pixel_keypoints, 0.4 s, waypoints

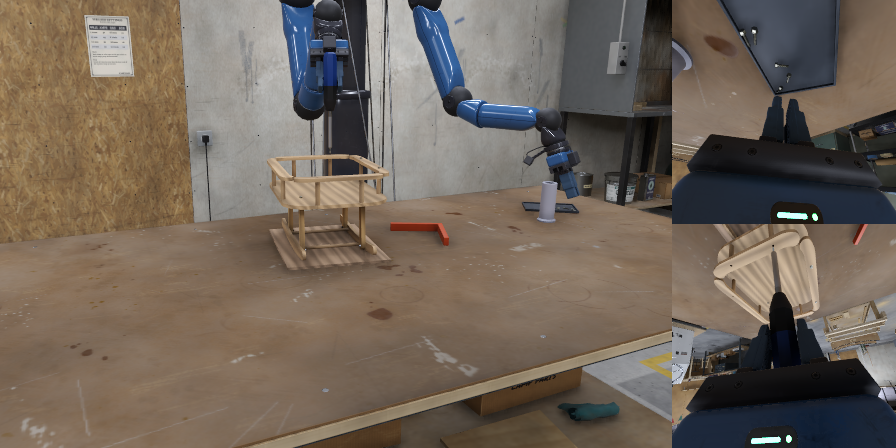R -15 -339 1404, 3 92 -39, 100 -1 4, 36. L 686 -89 1663, 32 95 -2, 64 -20 74, 9. Base. Camera 406, 0 -96 -26

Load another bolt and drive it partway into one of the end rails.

R492233500489292501497291500 L719402503734458505730461501 B500500500
